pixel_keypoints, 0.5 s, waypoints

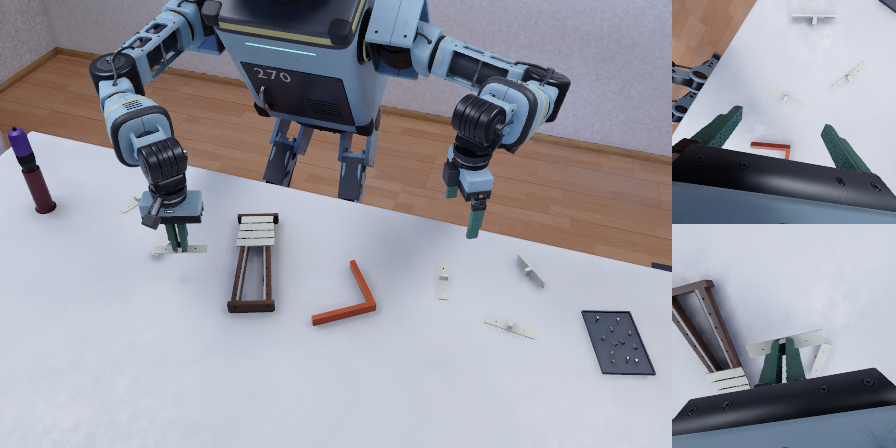R -316 40 1264, -1 75 66, -100 2 -4, 7. L 242 -24 1203, 0 74 67, 19 66 -73, 110. Base. Camera 965, 0 -75 -67

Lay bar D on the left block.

R334460500349528500339528500 L633405500 B500580500
